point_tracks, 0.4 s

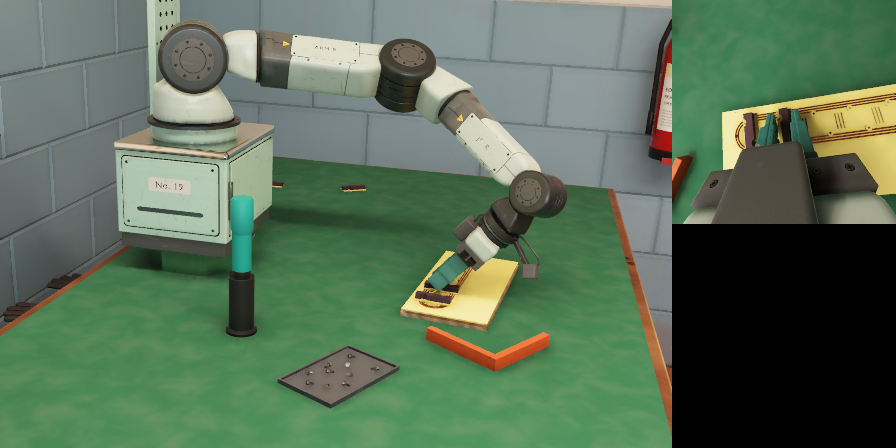R 179 92 1425, -64 62 44, 35 -28 90, 21. Camera 552, 4 -95 -31
0: (490.2, 233.6, 1.372)
1: (436.5, 281.1, 1.407)
2: (442.1, 272.9, 1.444)

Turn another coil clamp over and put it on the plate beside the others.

0: (484.8, 220.6, 1.391)
1: (432.4, 268.5, 1.424)
2: (437.7, 260.6, 1.462)
